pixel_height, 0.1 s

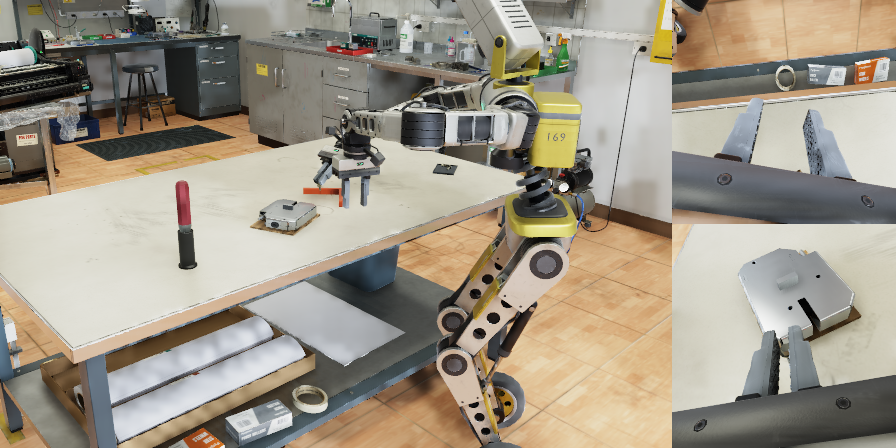R -43 628 1971, -55 54 -64, -77 -2 64, 10. L 54 566 1595, -1 100 0, -92 -1 -39, 38. Base. Camera 730, 0 37 93, 100 -1 0

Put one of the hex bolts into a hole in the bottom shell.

R314182094496504502490 B500500500
